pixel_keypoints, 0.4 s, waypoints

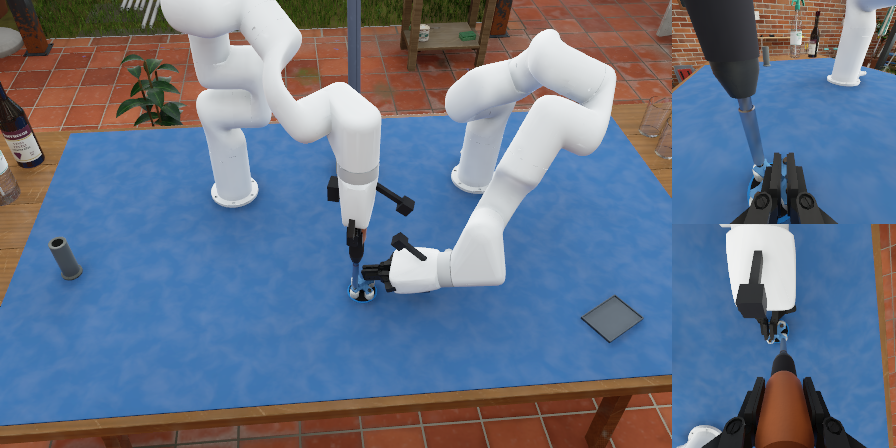R 42 11 1151, 1 71 71, -22 69 -69, 38. L 84 108 1281, -93 7 37, 22 -69 69, 5. Camera 1045, 0 -70 -71

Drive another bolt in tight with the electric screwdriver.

R521444504521498500517523507 L589567501537562503536579499
